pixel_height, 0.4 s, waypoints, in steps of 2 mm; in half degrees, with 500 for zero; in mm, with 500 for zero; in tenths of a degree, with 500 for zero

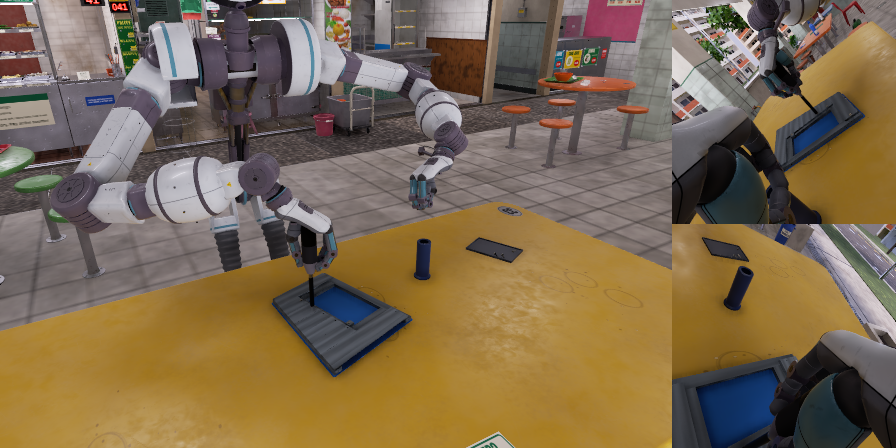R -74 549 988, -5 100 -1, 99 5 -10, 23, tips 20 31 152, 33 72 153, 8 77 154. L 239 538 1257, -8 94 -33, 61 31 73, 0, tips 25 -50 133, 28 -66 135, 9 -55 81. Base. Camera 1458, -1 42 91, 100 3 0

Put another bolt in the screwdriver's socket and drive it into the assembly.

R311259455500500500485t502530491i497486494m499484493 L409215453486531493500t501497499i500502499m500500499 B500500500
